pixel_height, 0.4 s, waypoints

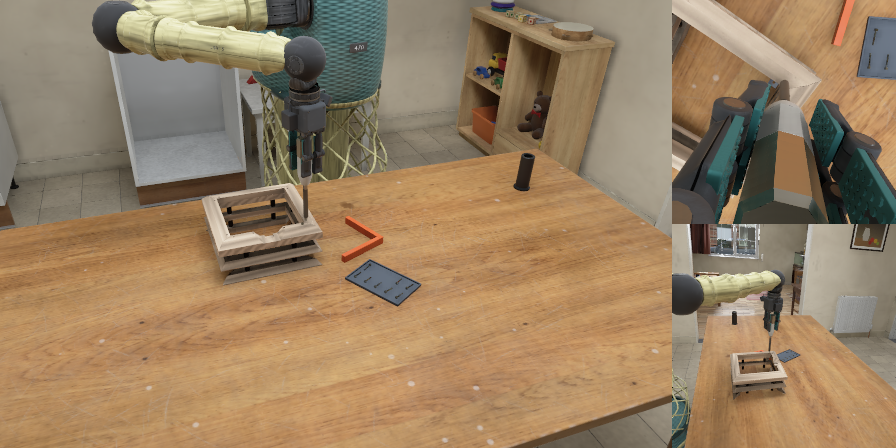R -59 558 1117, 0 100 3, 61 3 -79, 31. Base. Camera 816, 1 54 84, 100 -1 0

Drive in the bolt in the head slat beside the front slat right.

R304163254500500500490 B500500500
